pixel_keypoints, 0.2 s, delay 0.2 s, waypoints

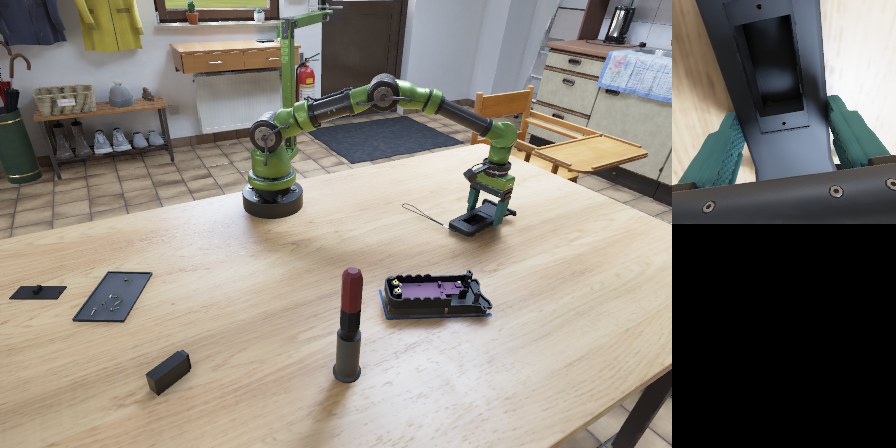R 402 -27 1144, -3 85 52, -63 -42 65, 73. Camera 584, 3 -86 -52

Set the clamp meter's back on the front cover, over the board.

R656420498660490501634473495
